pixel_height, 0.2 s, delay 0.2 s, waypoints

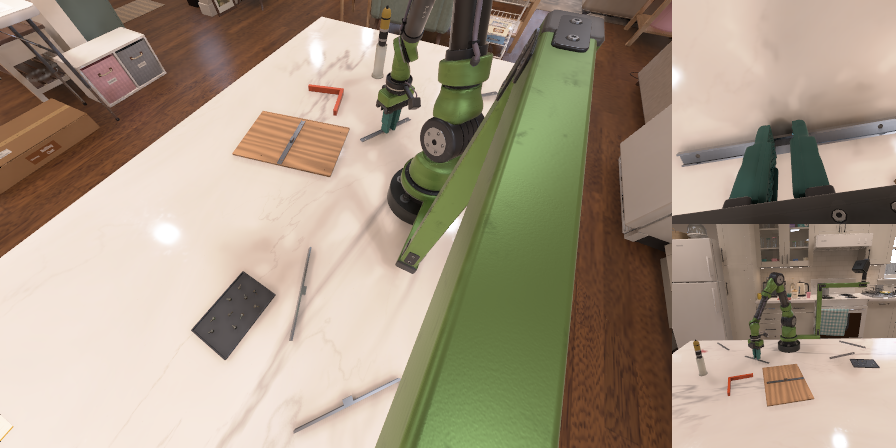R 169 508 653, 0 100 0, -84 0 -53, 17. Camera 530, 0 87 50, 100 0 0

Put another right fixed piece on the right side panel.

R384119052500489500483
